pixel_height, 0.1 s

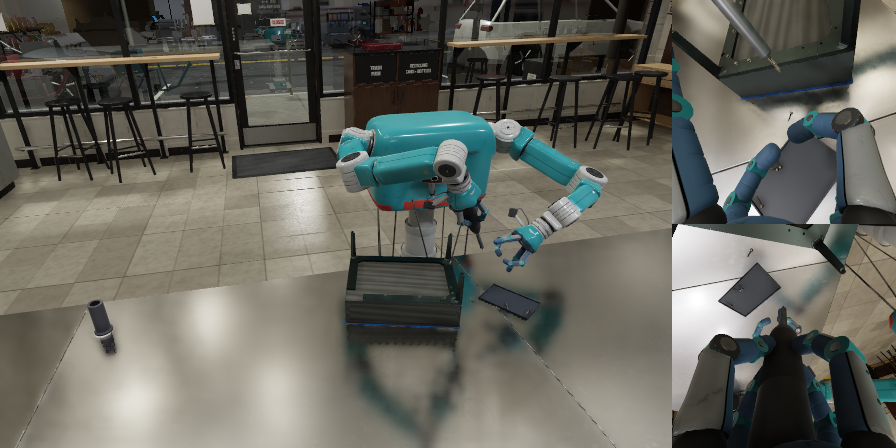R 341 506 1032, 41 85 32, 52 -51 69, 25, tips 0 -19 122, 18 0 122, 0 19 122, -19 0 122. L 453 663 1074, -79 59 -16, -39 -29 88, 13, tips 0 13 111, 97 0 108, 0 -14 111, -92 0 112. Base. Camera 793, -1 45 89, 100 3 0

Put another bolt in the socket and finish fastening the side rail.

R466216281489489509485t500526484i466501475m498465474r534501476 L502261124525479495499t500500500i500500500m500501500r497500498 B500500500
